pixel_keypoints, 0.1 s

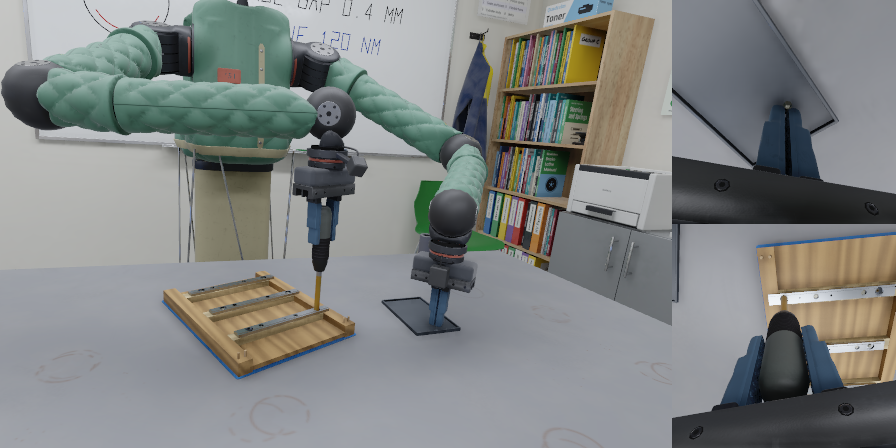R -25 20 733, -7 97 23, -65 13 -74, 31. L 195 182 797, -9 97 21, 87 18 -46, 2. Camera 362, 7 -97 -23

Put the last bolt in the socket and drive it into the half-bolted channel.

R489419502489518486481521517 L608552501602642502595639499
